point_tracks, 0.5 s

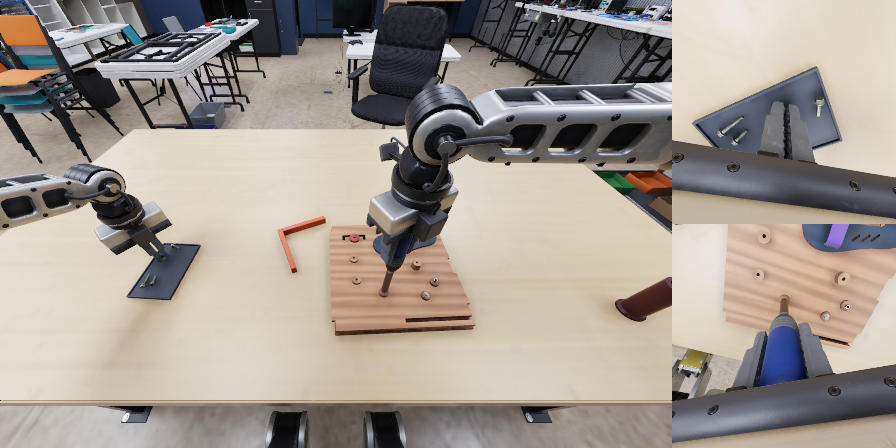R 100 43 392, -1 67 74, 86 -37 34, 32. L -418 72 569, 0 68 73, 66 -55 51, 4. Base. Head 0 47. Camera 1248, 0 -68 -73
0: (415.0, 193.0, 0.303)
1: (383.7, 255.5, 0.383)
2: (408.1, 242.8, 0.401)
10: (127.4, 218.0, 0.482)
11: (164.6, 250.2, 0.575)
12: (154.3, 256.4, 0.563)
base: (0.000, 0.000, 0.000)
head: (0.000, 0.819)

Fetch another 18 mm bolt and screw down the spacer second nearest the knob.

0: (413.7, 197.5, 0.309)
1: (385.4, 256.8, 0.391)
2: (404.8, 246.7, 0.405)
10: (150.8, 195.8, 0.480)
11: (190.6, 236.8, 0.556)
12: (182.3, 242.1, 0.546)
